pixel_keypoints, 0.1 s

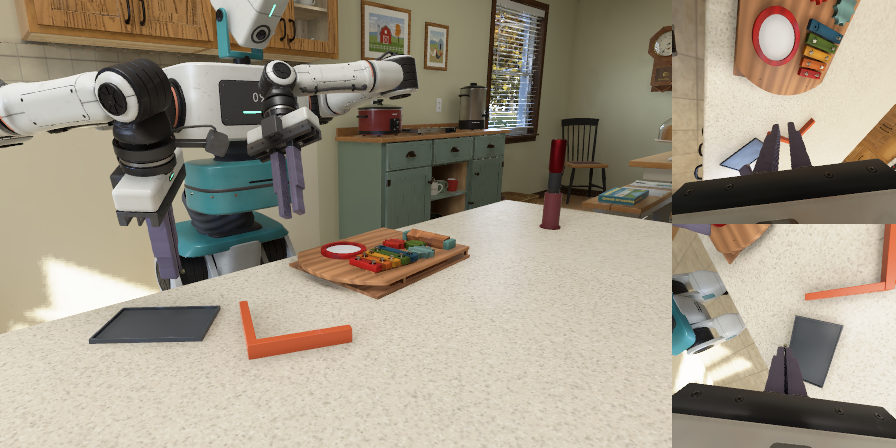R -241 64 623, -6 82 57, 4 57 -82, 2. L -75 -26 721, 14 94 -32, 88 -27 -40, 15. Base. Camera 283, -2 -97 -25

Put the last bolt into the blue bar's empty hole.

R330456494356543513357562511 L448383500 B500500500
